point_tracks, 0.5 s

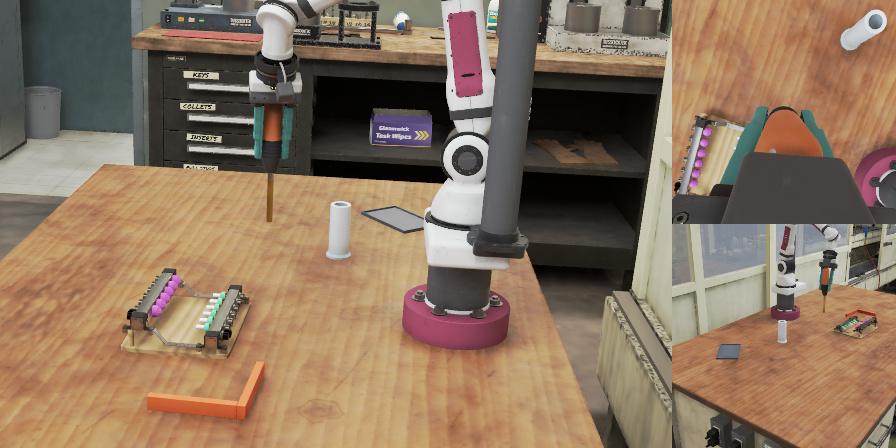R -108 -122 1642, -9 81 57, 99 0 15, 32. Camera 652, 5 -95 -31
0: (274.3, 85.1, 1.573)
1: (254.8, 149.3, 1.638)
2: (286.0, 149.8, 1.646)

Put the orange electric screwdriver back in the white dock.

0: (312.0, 66.7, 1.669)
1: (303.3, 127.6, 1.739)
2: (314.6, 128.1, 1.740)
